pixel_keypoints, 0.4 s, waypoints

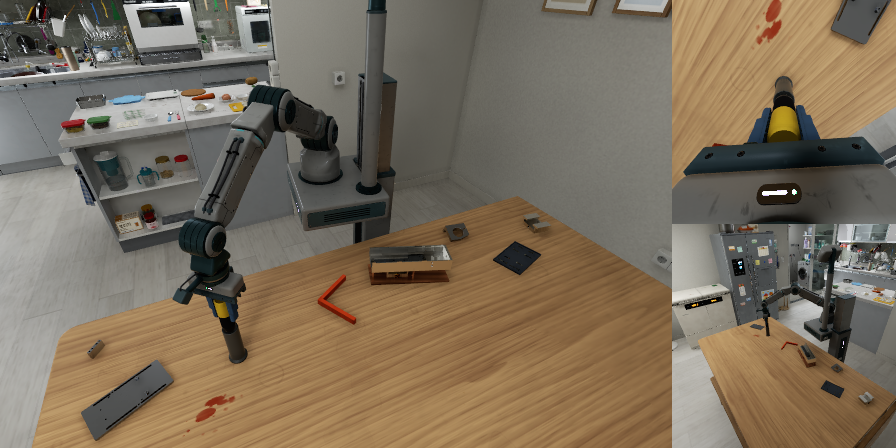R -258 208 812, 1 81 59, -95 -17 25, 34. Base. Camera 811, -2 -81 -59

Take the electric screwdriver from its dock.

R374558475391618482382615472 B500500501
